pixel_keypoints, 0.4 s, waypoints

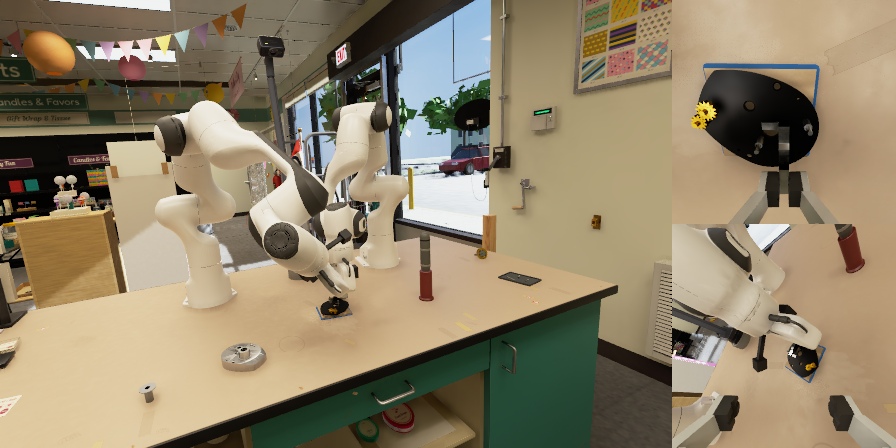R -30 112 894, 26 29 92, 62 68 -39, 75. L 21 219 1093, 7 98 18, -25 -15 96, 7. Camera 1227, -7 -98 -18

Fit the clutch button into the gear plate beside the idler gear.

R473549499477543499499582500 L503551501505603496507606505
